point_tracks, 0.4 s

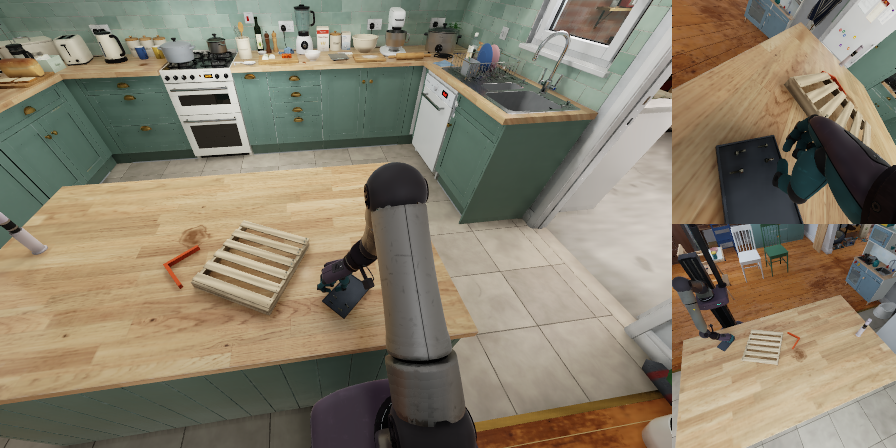R -11 226 881, -3 71 70, -99 5 -9, 4, tips 18 33 106, 18 61 108, 6 44 74, -10 40 66, -21 39 59. Base. Camera 807, 0 -71 -71
0: (332.7, 269.3, 0.797)
1: (335.3, 289.8, 0.883)
2: (328.2, 290.3, 0.880)
3: (0.018, 0.033, 0.106)
4: (0.018, 0.061, 0.108)
5: (0.006, 0.044, 0.074)
6: (-0.010, 0.040, 0.066)
7: (-0.021, 0.039, 0.059)
base: (0.000, 0.000, 0.000)

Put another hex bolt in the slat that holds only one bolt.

0: (334.4, 271.0, 0.797)
1: (336.8, 290.9, 0.884)
2: (329.8, 292.0, 0.880)
3: (0.018, 0.033, 0.107)
